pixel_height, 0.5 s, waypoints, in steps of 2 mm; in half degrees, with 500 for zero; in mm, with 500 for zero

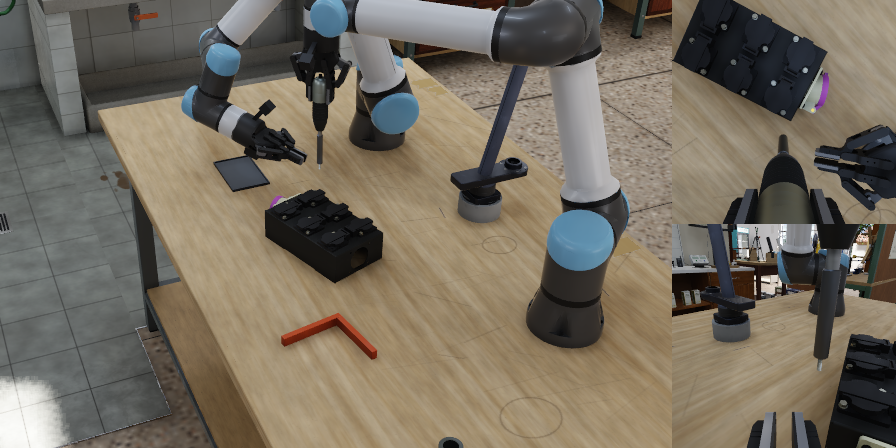R -75 1067 1893, 87 27 -41, -42 -5 -91, 10. L -18 875 1833, -1 100 -2, -94 0 34, 34. Camera 1946, 1 55 83, 100 -2 0

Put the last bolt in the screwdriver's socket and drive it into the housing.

R268112478507479563500 L329132532500525500491
